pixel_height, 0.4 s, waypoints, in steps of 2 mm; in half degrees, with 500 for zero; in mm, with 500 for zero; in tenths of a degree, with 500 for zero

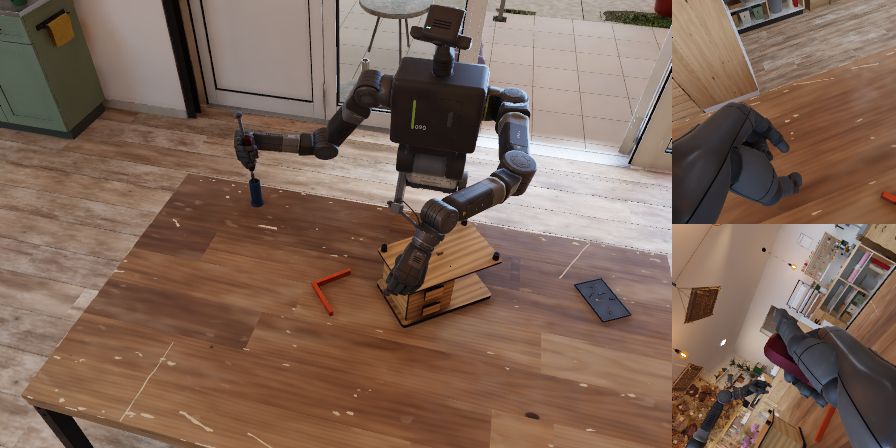R -257 1052 1480, 79 -30 -53, -59 -14 -80, 0, tips 64 97 77, 22 50 93, 5 39 82, -11 37 76, -30 52 80. L 123 1062 898, -40 91 11, 26 0 96, 15, tips 15 -26 125, 15 -68 126, 7 -43 74, -10 -41 66, -21 -39 59. Base. Camera 2065, -1 69 73, 100 1 0

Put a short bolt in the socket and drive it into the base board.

R258129544500500500500t500498503i500496494m500499494r500499496l500498497 L387285501500500500501t500500500i500500500m500500500r500500500l500500500
